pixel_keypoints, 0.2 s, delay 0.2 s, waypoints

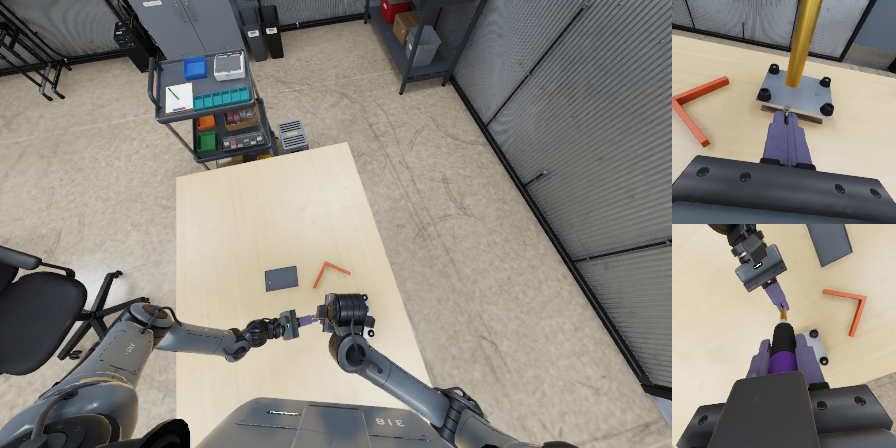R -31 276 680, -28 41 87, 6 -90 44, 29. L -84 362 858, 88 -3 48, 23 91 -36, 3. Base. Camera 1055, 0 -36 -93

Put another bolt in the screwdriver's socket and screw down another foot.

R499631513488640521489630502 L443652502475643501475638497 B500500500
